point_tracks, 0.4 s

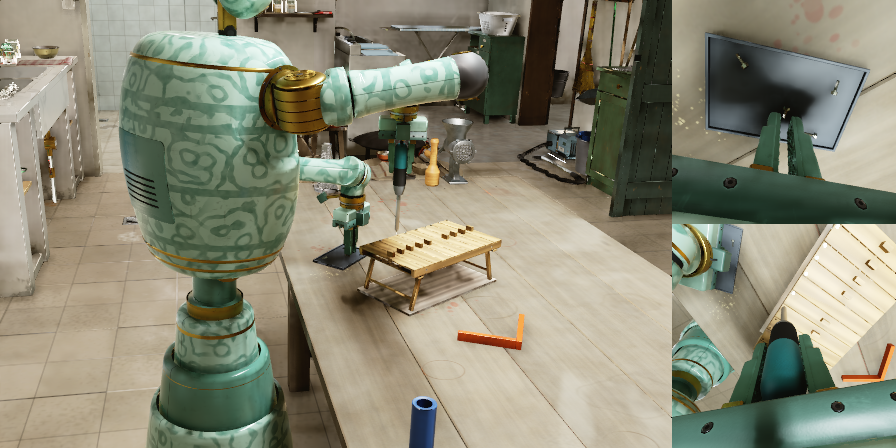R 153 -134 1742, -3 94 34, 100 4 -4, 31. L 38 66 1950, -3 94 34, 57 -26 78, 9. Base. Camera 1507, 2 -94 -34
0: (402.3, 116.8, 1.702)
1: (388.7, 166.2, 1.743)
2: (410.1, 167.1, 1.741)
10: (351.0, 205.1, 1.909)
11: (352.4, 246.3, 1.961)
12: (346.3, 249.5, 1.938)
base: (0.000, 0.000, 0.000)

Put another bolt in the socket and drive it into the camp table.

0: (402.0, 117.0, 1.701)
1: (394.9, 166.7, 1.743)
2: (403.3, 167.1, 1.742)
10: (350.8, 207.4, 1.909)
11: (352.4, 248.4, 1.961)
12: (346.3, 251.7, 1.938)
